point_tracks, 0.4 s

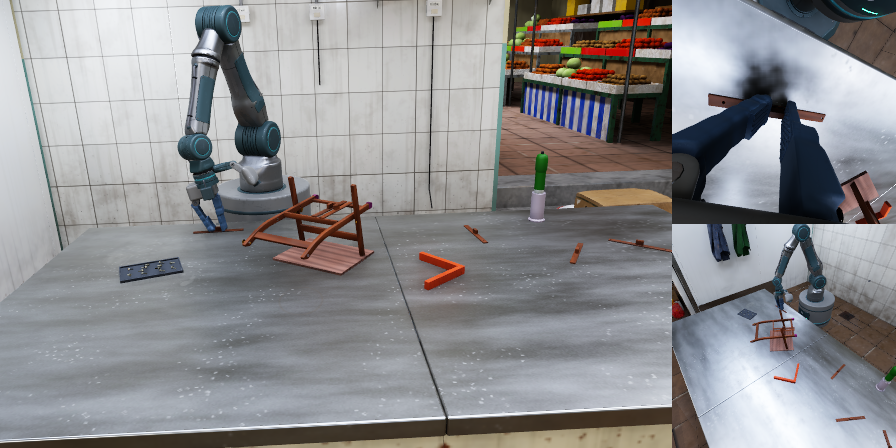R -345 8 1628, 23 92 33, 97 -25 2, 17. Base. Camera 534, -3 -95 -32
0: (207.9, 188.3, 1.589)
1: (214.3, 227.2, 1.627)
2: (226.2, 224.1, 1.628)
base: (0.000, 0.000, 0.000)

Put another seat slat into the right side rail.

0: (207.0, 172.8, 1.571)
1: (214.4, 212.2, 1.611)
2: (224.7, 209.6, 1.610)
